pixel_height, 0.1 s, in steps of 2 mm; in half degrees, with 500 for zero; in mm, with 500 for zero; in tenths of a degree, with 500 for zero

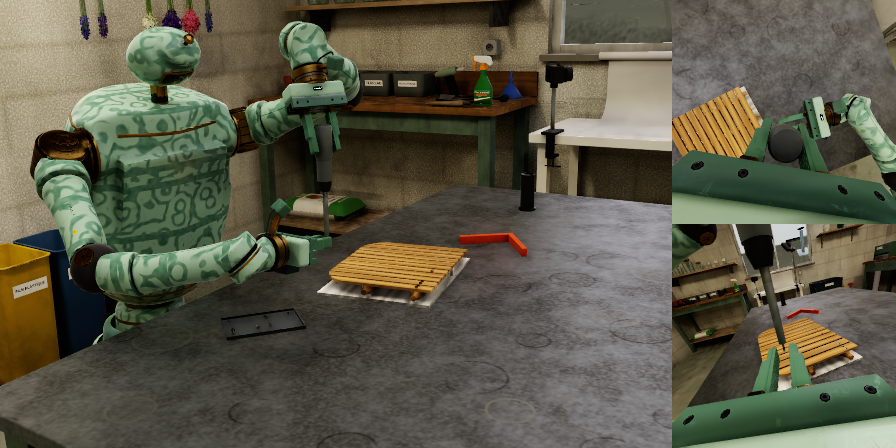R -46 419 1400, 64 12 76, 77 -2 -64, 15. L -30 233 1407, 17 91 -38, -91 -1 -42, 34. Base. Camera 1314, -1 26 96, 100 4 0

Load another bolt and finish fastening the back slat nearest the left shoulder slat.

R312246444483497490496 L324145541500500500490
